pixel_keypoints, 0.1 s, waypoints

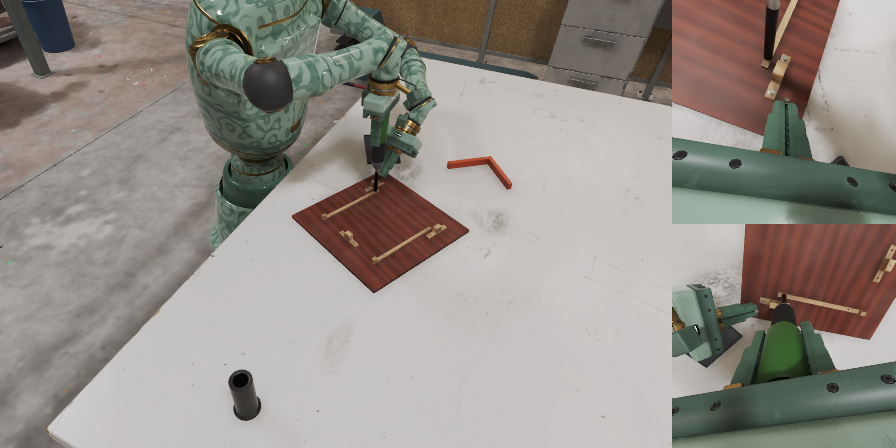R 104 -209 1134, -1 74 67, -45 60 -66, 36. L 127 -141 1290, -48 87 8, -75 -45 49, 2. Base. Camera 792, 0 -74 -68

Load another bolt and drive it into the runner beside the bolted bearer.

R546301501543367491540373512 L567364501543421500547424503 B500500500
